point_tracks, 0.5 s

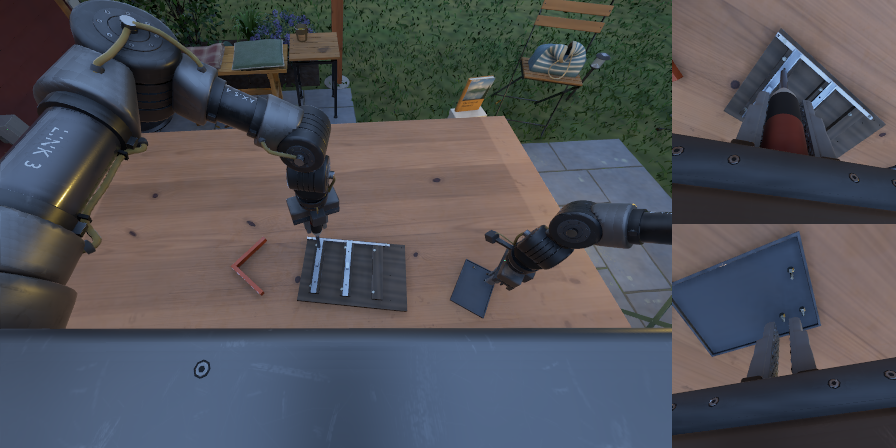R 447 154 735, 0 50 87, 61 -68 40, 13. L -52 5 671, -1 49 87, 94 -30 17, 31. Base. Head 0 60. Camera 753, 0 -50 -87
0: (517.8, 261.3, 0.631)
1: (489.7, 281.4, 0.729)
2: (493.9, 272.6, 0.742)
10: (311.7, 198.3, 0.566)
11: (324.4, 222.0, 0.675)
12: (305.6, 227.9, 0.666)
base: (0.000, 0.000, 0.000)
head: (-0.002, 1.048)

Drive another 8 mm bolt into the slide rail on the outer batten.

0: (517.2, 261.7, 0.633)
1: (489.3, 281.7, 0.730)
2: (493.5, 272.9, 0.743)
10: (311.7, 198.2, 0.565)
11: (320.6, 223.1, 0.672)
12: (309.4, 226.6, 0.667)
head: (0.001, 1.046)
